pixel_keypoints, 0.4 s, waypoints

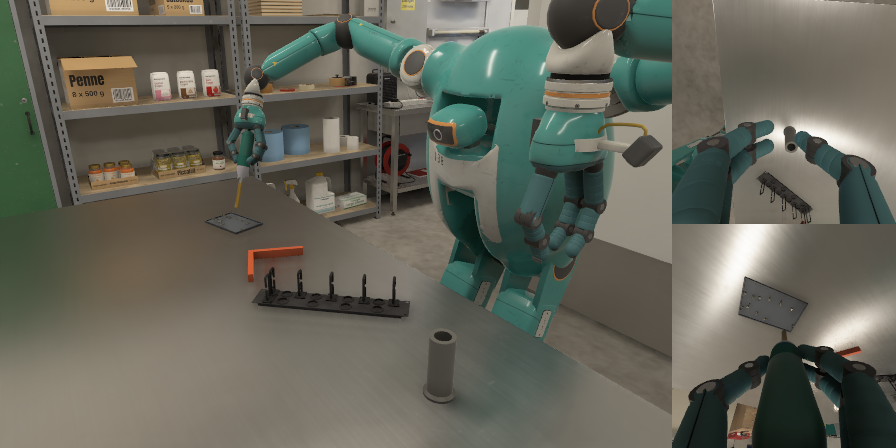R -257 -182 1362, -14 99 -6, 96 12 -26, 26, tips 0 -22 144, 12 22 146, -12 22 146. L 240 22 538, 2 93 36, -85 20 -48, 22, tips 0 20 145, 12 -19 147, -12 -18 146. Base. Camera 1259, -2 -93 -36

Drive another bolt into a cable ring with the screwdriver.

R420345517408406511415404503t500525488i500480492m500479492 L731366500701535498728521502t500499500i500500500m500500500 B500500500
